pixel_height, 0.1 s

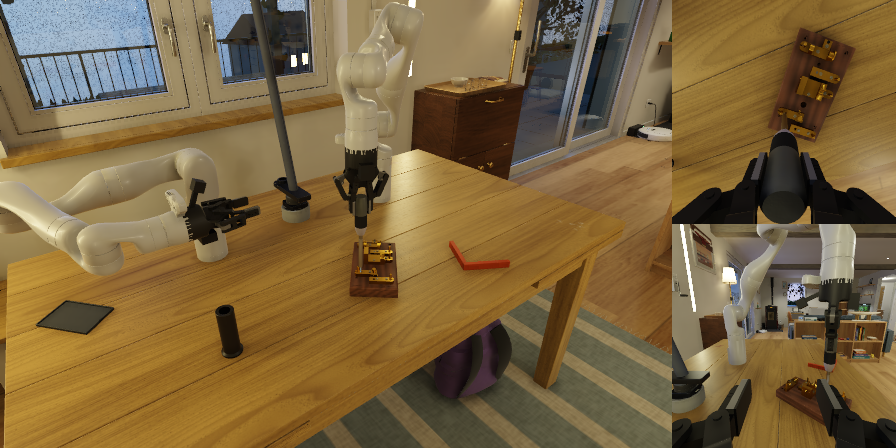R -225 427 880, 82 0 57, 57 0 -82, 60. L 47 446 918, -1 100 -2, 97 1 23, 31. Camera 687, -1 48 88, 100 3 0

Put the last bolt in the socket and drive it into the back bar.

R245206260 L361203242500500500469
